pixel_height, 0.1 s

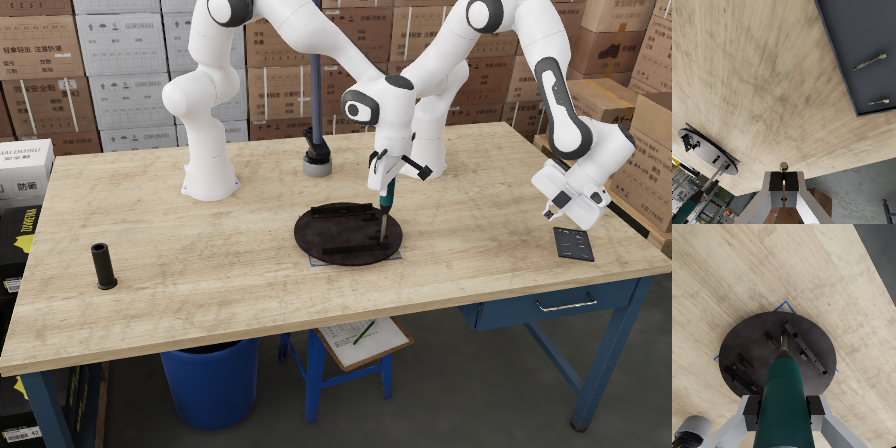R 164 752 1310, 0 100 0, -46 0 -89, 36. L 619 844 1347, -46 89 5, 65 38 -66, 2. Camera 961, 2 56 83, 100 -4 0

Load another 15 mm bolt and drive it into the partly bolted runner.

R387185208500500500490 L535210122515472513498
